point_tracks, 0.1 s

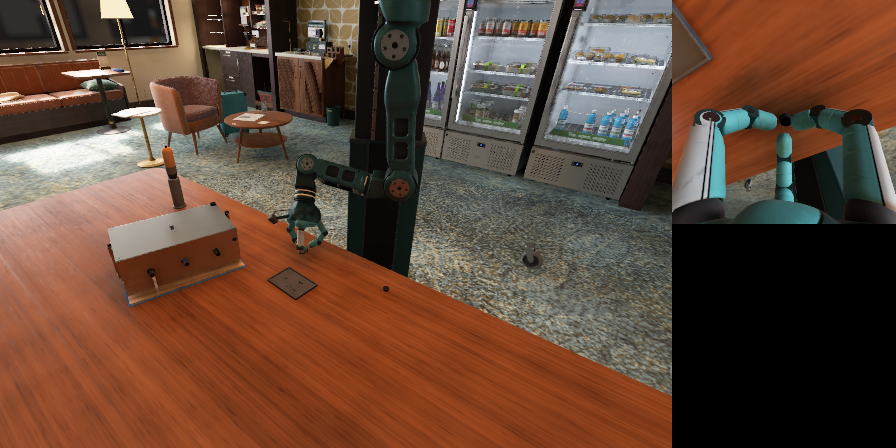R -92 74 1087, -1 87 50, 15 -49 86, 20, tips 0 -18 136, 16 9 136, -16 9 136. Base. Camera 616, 1 -87 -50
0: (303.2, 212.3, 1.027)
1: (303.2, 251.1, 1.070)
2: (306.1, 243.9, 1.104)
3: (0.000, -0.018, 0.136)
4: (0.016, 0.009, 0.136)
5: (-0.016, 0.009, 0.136)
base: (0.000, 0.000, 0.000)

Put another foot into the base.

0: (303.2, 212.4, 1.027)
1: (303.1, 251.1, 1.070)
2: (306.1, 243.9, 1.104)
3: (0.000, -0.017, 0.136)
5: (-0.016, 0.009, 0.137)
